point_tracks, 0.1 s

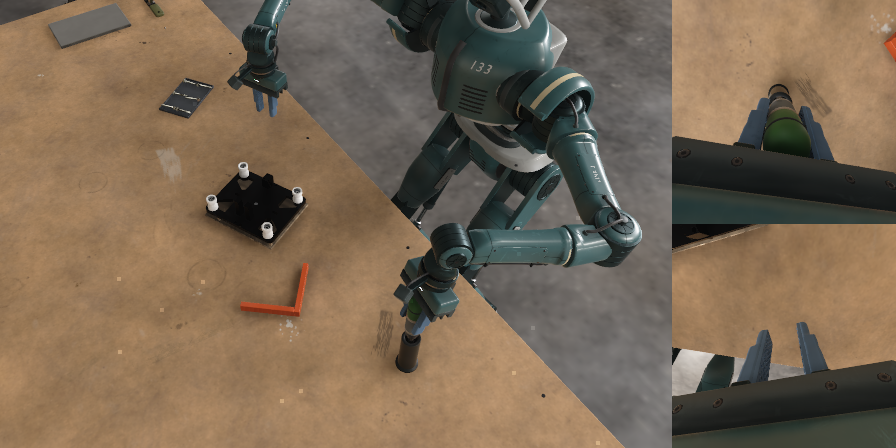R -176 -293 1654, 0 62 78, -85 -41 32, 30. L 144 180 1228, -23 69 69, -44 -70 56, 33. Base. Camera 1256, 0 -62 -78
0: (261.3, 69.5, 1.560)
1: (273.6, 111.1, 1.646)
2: (257.6, 104.2, 1.662)
10: (432.8, 278.4, 1.146)
11: (404.5, 307.7, 1.243)
12: (418.7, 329.7, 1.213)
base: (0.000, 0.000, 0.000)

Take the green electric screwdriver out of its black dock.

0: (261.2, 69.8, 1.560)
1: (273.5, 111.3, 1.646)
2: (257.5, 104.4, 1.662)
10: (434.7, 266.7, 1.118)
11: (410.0, 304.4, 1.206)
12: (415.6, 313.0, 1.194)
